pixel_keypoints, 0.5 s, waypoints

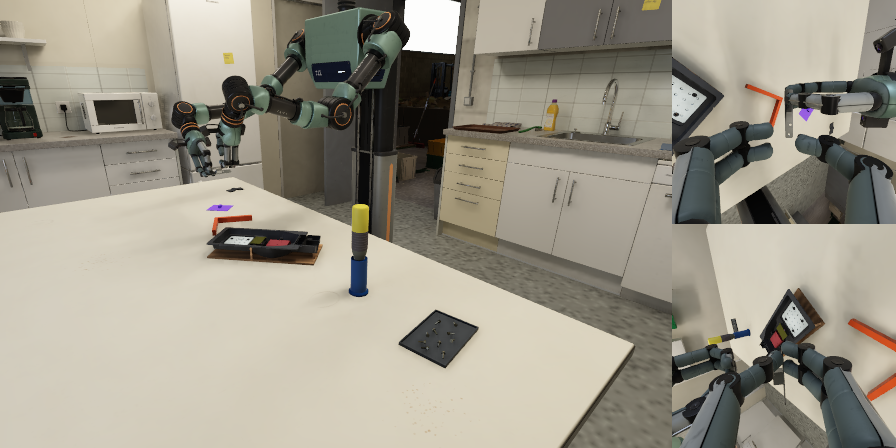R -399 -165 1155, 47 83 -31, -42 51 75, 0, tips 0 -9 145, 12 5 147, -12 5 147. L -342 -195 1118, -38 59 71, -43 -79 43, 21, tips 0 20 130, 12 -18 131, -12 -18 131. Base. Camera 1221, 0 -94 -35

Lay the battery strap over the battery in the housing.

R360376500t500508496i500493497m500492496 L391369520382405518386417523t500500500i500500500m500500500 B500500500
